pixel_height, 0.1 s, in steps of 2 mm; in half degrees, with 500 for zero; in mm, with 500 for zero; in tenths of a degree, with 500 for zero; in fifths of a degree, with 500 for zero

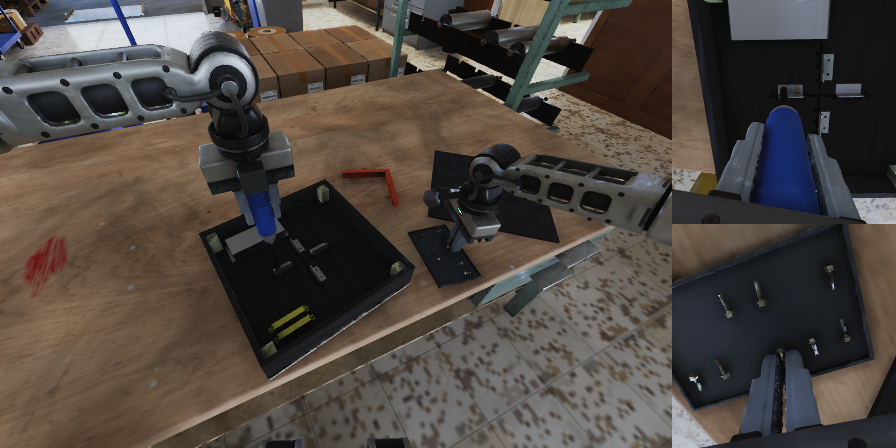R 261 492 381, 0 100 0, -16 0 99, 5. L -116 321 312, 0 100 0, 94 0 35, 31. Base. Head -1 48. Camera 1267, 0 75 67, 100 0 0

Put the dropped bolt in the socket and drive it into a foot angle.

R454243387500500500502 L262213471500500500469 B500500500
